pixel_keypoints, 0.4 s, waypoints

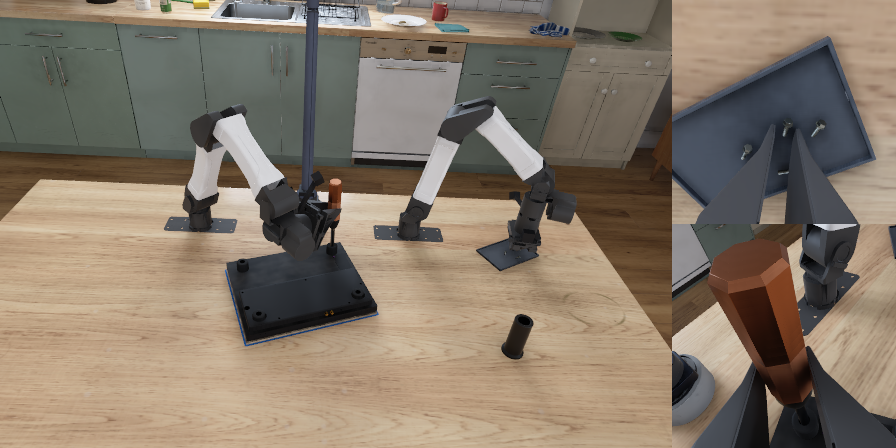R -7 -40 1216, 64 -6 77, 71 44 -55, 31. L 502 63 1381, -5 81 59, 98 14 -11, 14. Camera 850, 5 -81 -58

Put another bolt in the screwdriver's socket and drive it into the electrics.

R463476500490469498502479502 L687481501679533501671531500
